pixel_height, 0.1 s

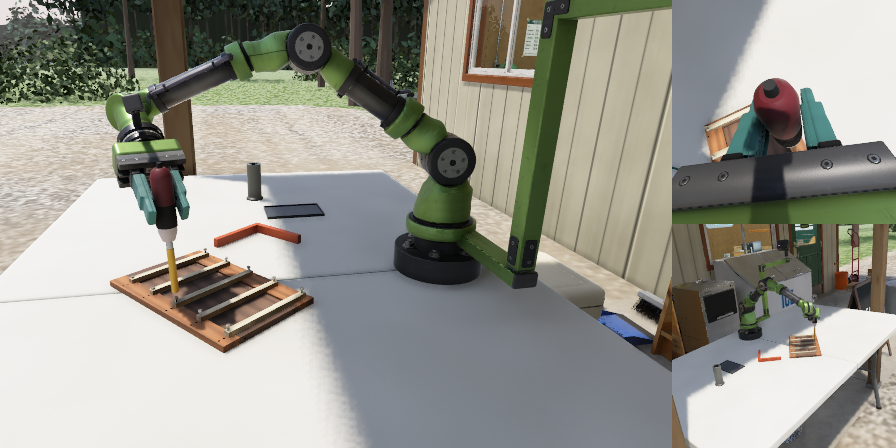R -237 206 641, 46 55 -70, -83 0 -55, 35. Camera 382, 1 33 94, 100 -2 0

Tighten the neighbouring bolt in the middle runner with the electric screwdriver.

R166212170500500500490
